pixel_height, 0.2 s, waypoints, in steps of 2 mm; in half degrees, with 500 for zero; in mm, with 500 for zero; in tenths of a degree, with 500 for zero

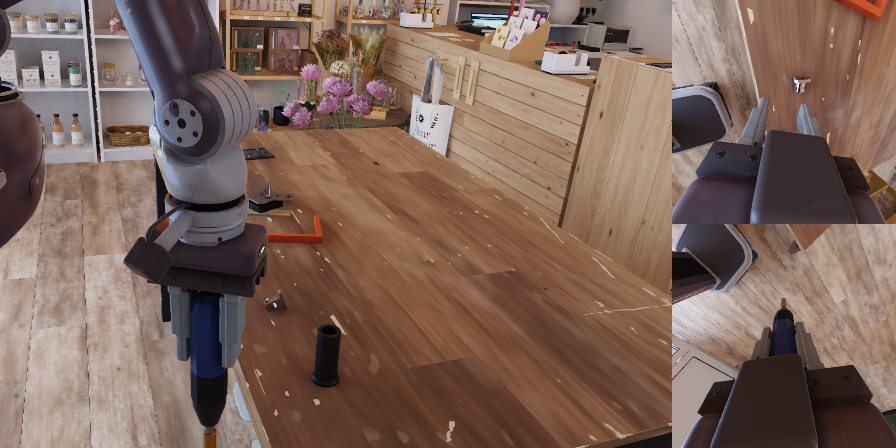R -94 354 500, 0 100 0, 99 0 -15, 33. L -209 549 1176, 31 92 23, 94 -33 6, 43. Base. Camera 1426, 3 40 91, 100 -7 0

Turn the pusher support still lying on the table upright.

R208343537500500500489 L229246431535555492500 B499500500
